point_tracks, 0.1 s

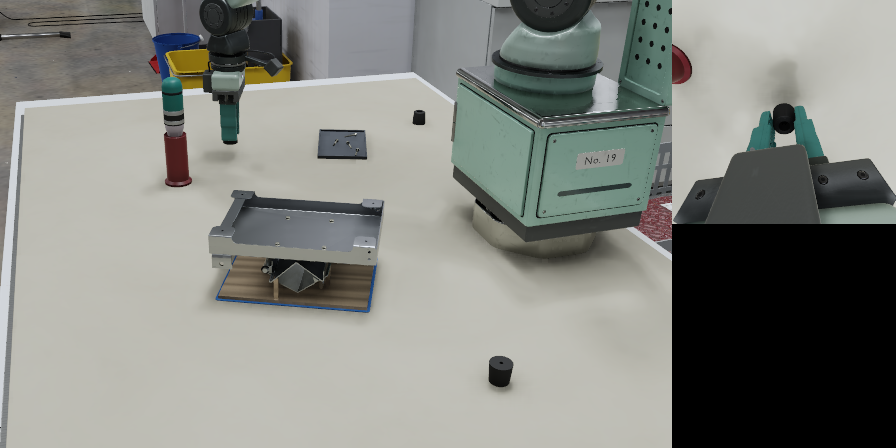R -201 -177 1542, -3 89 45, 2 -45 89, 26. Camera 591, 2 -89 -45
0: (227.4, 68.2, 1.488)
1: (227.8, 134.2, 1.521)
2: (231.0, 125.7, 1.563)

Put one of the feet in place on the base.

0: (228.7, 68.7, 1.443)
1: (230.4, 134.2, 1.488)
2: (231.4, 130.4, 1.506)
